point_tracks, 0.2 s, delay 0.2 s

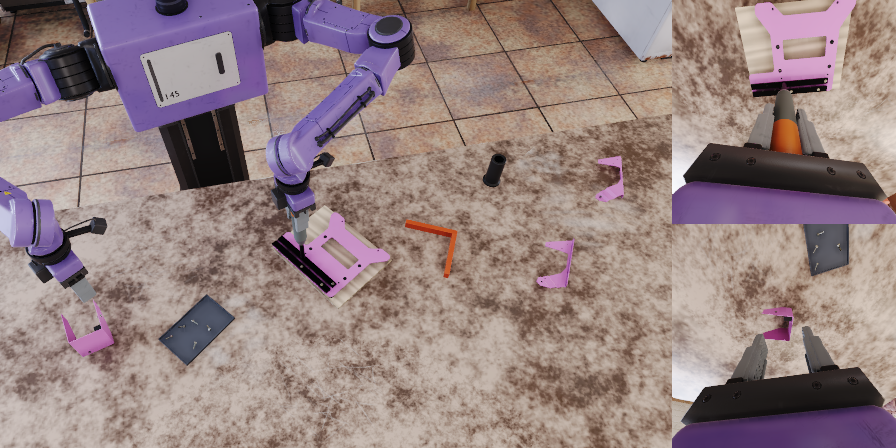R -503 119 1077, 0 58 82, 70 58 -41, 50. L -84 -11 1211, 1 58 81, 50 70 -51, 30. Base. Camera 1932, 0 -57 -82
0: (52.6, 250.7, 0.979)
1: (69.2, 272.7, 1.092)
2: (87.5, 295.0, 1.063)
10: (292.6, 183.2, 1.113)
11: (302.0, 226.0, 1.198)
12: (291.5, 210.1, 1.224)
base: (0.000, 0.000, 0.000)

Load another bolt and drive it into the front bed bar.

0: (52.7, 251.2, 0.979)
1: (69.3, 273.0, 1.091)
2: (87.7, 295.4, 1.063)
10: (293.3, 184.8, 1.117)
11: (301.1, 225.8, 1.205)
12: (292.7, 213.1, 1.225)
